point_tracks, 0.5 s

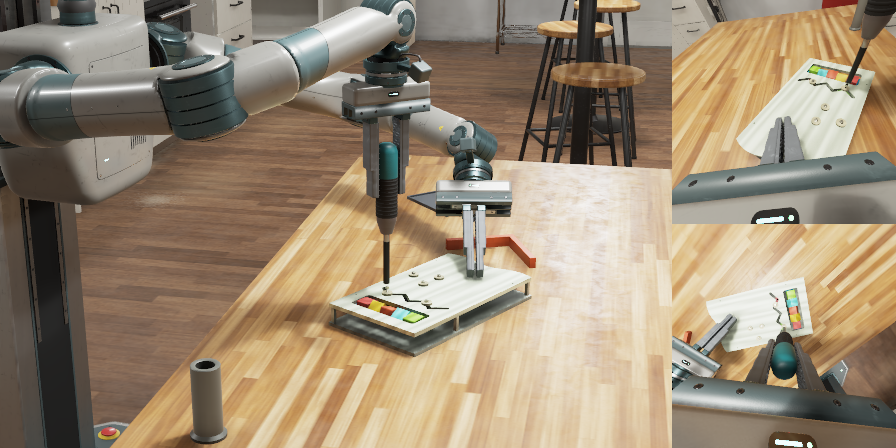R 78 -58 1745, 1 95 32, -90 15 -40, 35. L 231 73 1859, -5 83 -56, -100 -1 7, 4. Base. Camera 720, -1 -95 -32
0: (385.1, 110.5, 1.706)
1: (400.3, 183.7, 1.756)
2: (369.2, 188.3, 1.734)
10: (472.7, 207.6, 1.926)
11: (466.9, 266.9, 1.860)
12: (481.3, 267.1, 1.858)
base: (0.000, 0.000, 0.000)

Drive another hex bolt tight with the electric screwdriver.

0: (385.5, 111.8, 1.705)
1: (390.8, 186.5, 1.748)
2: (379.4, 188.1, 1.740)
10: (472.5, 209.4, 1.927)
11: (465.7, 269.1, 1.862)
12: (481.9, 269.3, 1.860)
